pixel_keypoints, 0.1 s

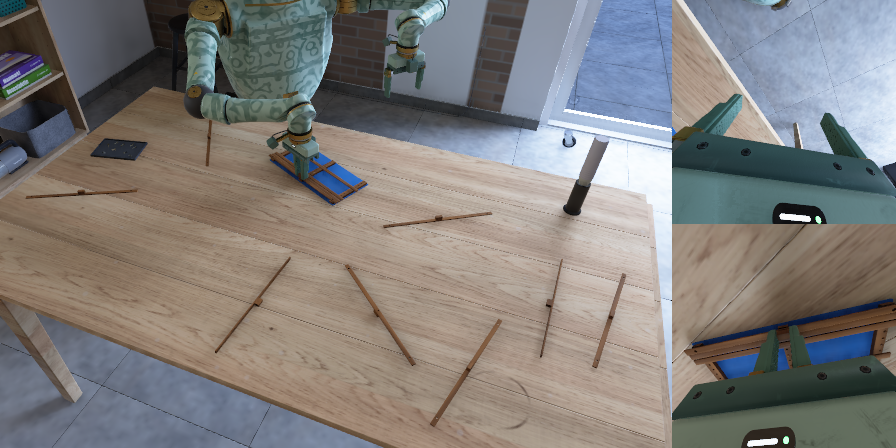R -102 -151 1513, -1 73 68, -67 -51 54, 17. L 219 -441 1675, -1 73 68, 88 -32 35, 110. Base. Camera 948, 1 -73 -68

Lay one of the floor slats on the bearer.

R463373500467426503463421497 L569245500 B500500500
